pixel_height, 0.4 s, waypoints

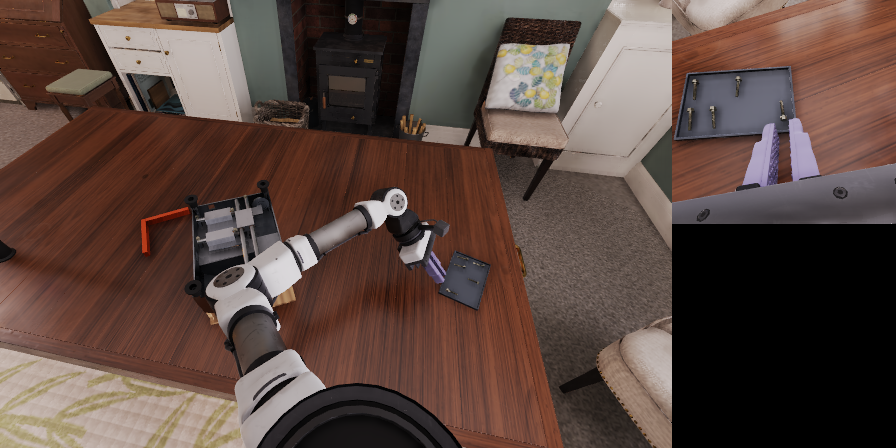R 247 638 409, 59 72 -37, -40 -14 -91, 12. Base. Head 11 48. Camera 689, 0 74 67, 100 0 0

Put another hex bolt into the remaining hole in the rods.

R448286020500502500500 B500500500
